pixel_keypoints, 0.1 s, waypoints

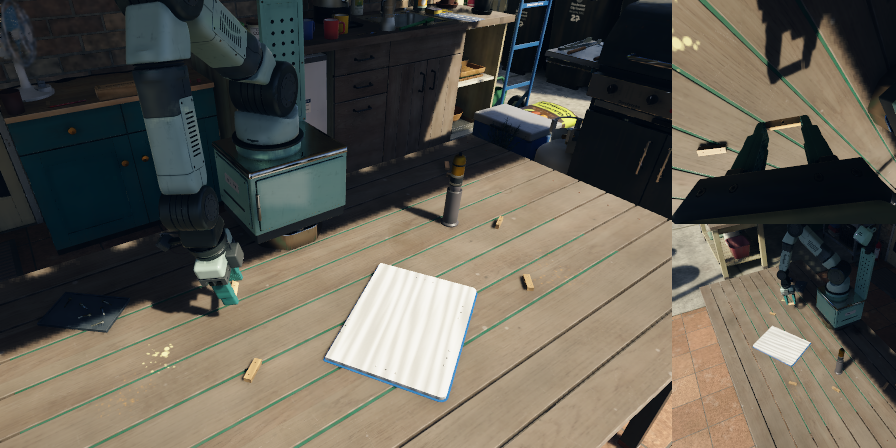R -203 124 924, 15 67 73, 0 -74 67, 46. Camera 697, 1 -84 -55

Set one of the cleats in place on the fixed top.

R405540485411617491418581484
